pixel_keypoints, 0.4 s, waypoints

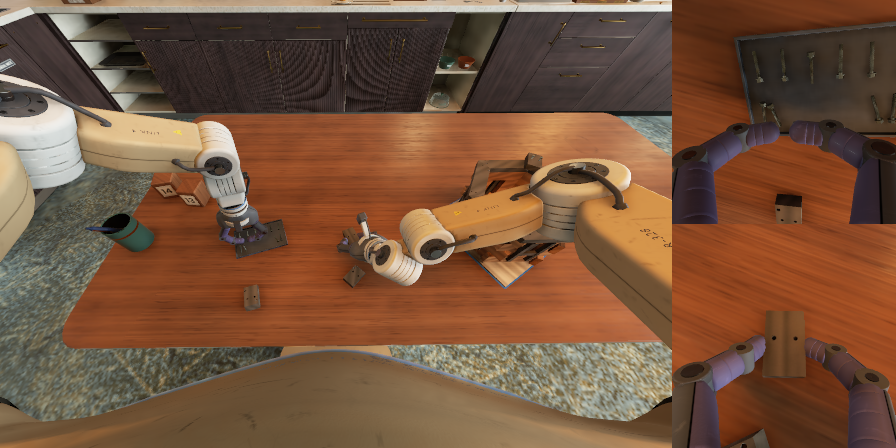R 47 41 632, -27 -13 95, 92 -32 22, 27, tips 0 -21 145, 0 22 146. L -253 50 632, -14 59 79, 95 -14 27, 7, tips 0 12 130, 0 -11 131. Base. Head 0 55. Camera 580, 0 -57 -82

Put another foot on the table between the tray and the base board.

R532542528510528525520523520t500524490i500462479 L401485500413524498407526502t500500500i500500500 E500500
